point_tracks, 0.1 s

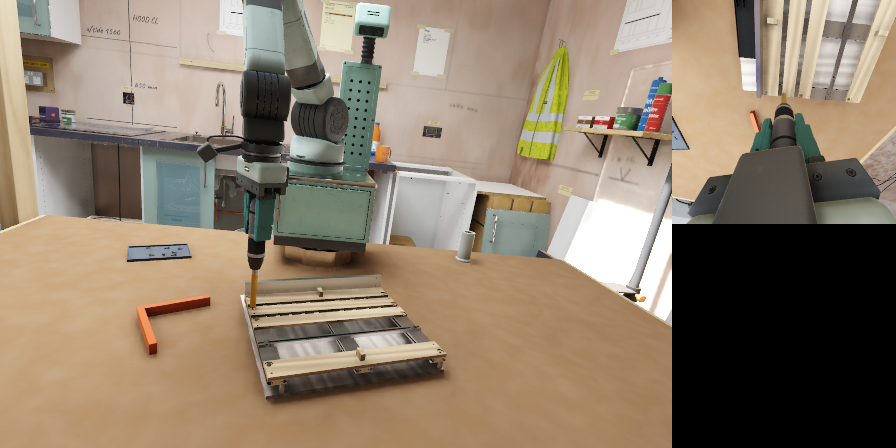R -137 10 681, -11 95 28, 57 30 -77, 31. Camera 1160, 11 -96 -27
0: (260.5, 160.5, 0.647)
1: (250.8, 224.6, 0.701)
2: (262.9, 233.5, 0.662)

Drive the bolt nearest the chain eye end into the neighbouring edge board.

0: (260.7, 159.9, 0.647)
1: (253.6, 226.8, 0.688)
2: (260.0, 230.1, 0.674)
